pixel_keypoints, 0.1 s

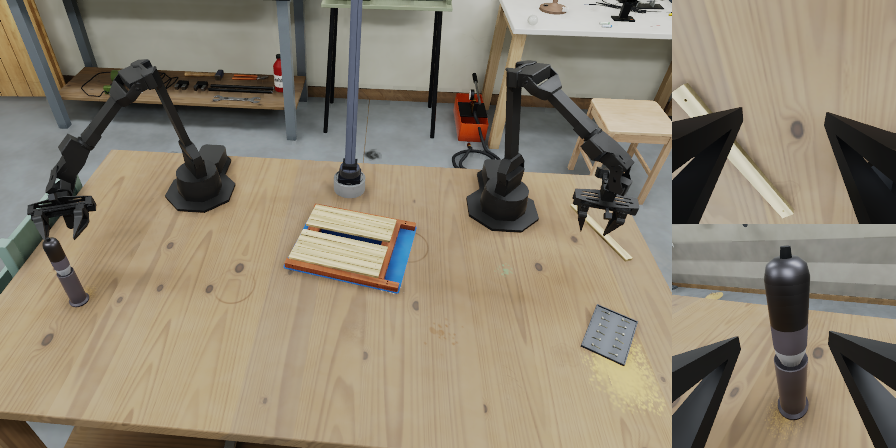R -661 34 1227, 25 81 -53, -97 17 -19, 60. L 686 13 1362, 0 75 66, -95 -20 22, 56. Camera 1005, 0 -75 -66

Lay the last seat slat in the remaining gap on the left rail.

R228461500 L772440525741490521770495527
